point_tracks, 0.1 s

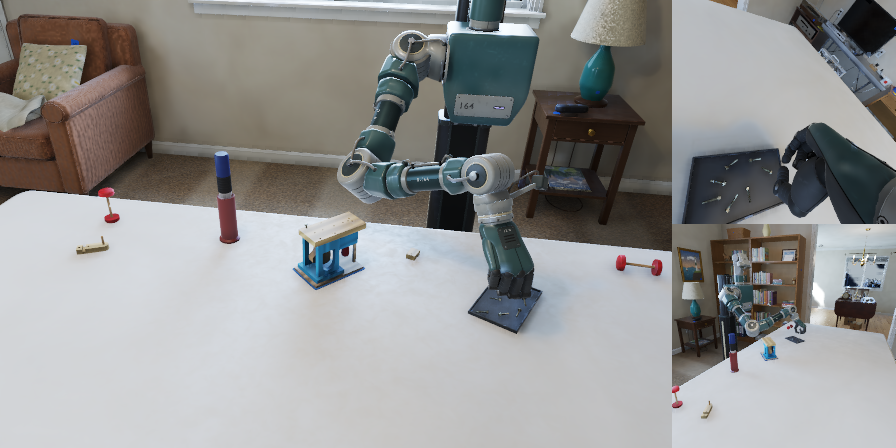R 313 124 978, 0 79 61, 30 58 -76, 0, tips 18 37 106, 19 57 108, 6 43 74, -10 40 66, -21 39 60. Base. Camera 662, 1 -86 -51
0: (518.7, 239.9, 0.905)
1: (502.4, 286.8, 0.985)
2: (508.2, 294.2, 0.970)
3: (0.018, 0.037, 0.106)
4: (0.019, 0.057, 0.108)
5: (0.006, 0.043, 0.074)
6: (-0.010, 0.040, 0.066)
7: (-0.021, 0.039, 0.060)
base: (0.000, 0.000, 0.000)

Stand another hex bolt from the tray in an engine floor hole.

0: (517.8, 241.4, 0.907)
1: (501.6, 288.1, 0.988)
2: (507.4, 295.5, 0.972)
4: (0.018, 0.058, 0.107)
5: (0.006, 0.043, 0.075)
